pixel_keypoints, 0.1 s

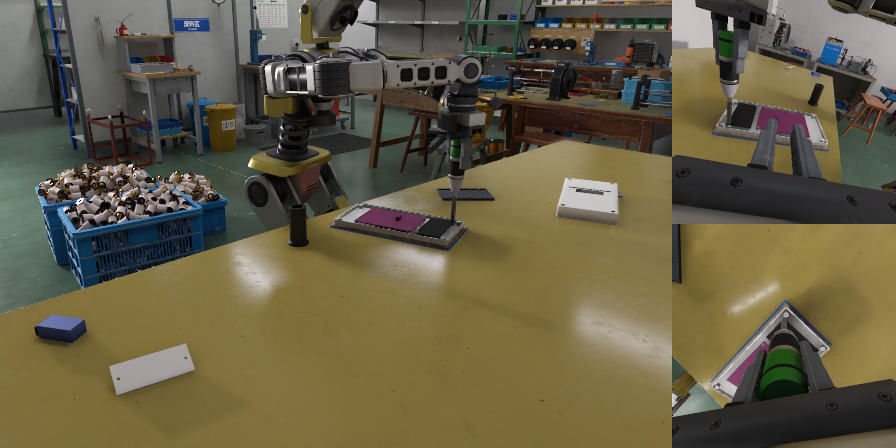R 285 -146 1268, 0 94 35, 47 31 -83, 37. L 268 -200 1452, -53 46 -71, -84 -20 50, 18. Base. Camera 490, 0 -93 -36

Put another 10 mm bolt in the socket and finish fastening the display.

R624329500613403497627409503 L615365500
